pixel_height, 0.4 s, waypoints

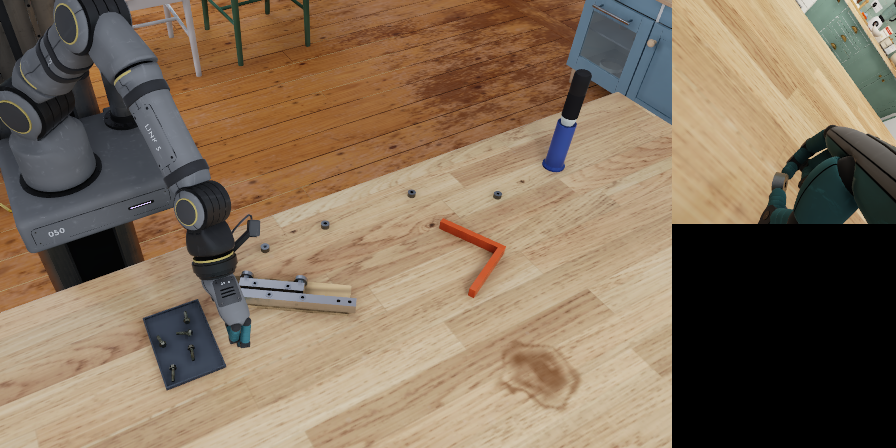R -147 797 571, -11 99 5, 43 10 -90, 5, tips 14 27 90, 15 52 91, 5 38 54. Base. Camera 846, 1 70 72, 100 -1 0

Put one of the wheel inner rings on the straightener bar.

R232294055474512550495t500503499i500498499m500500500
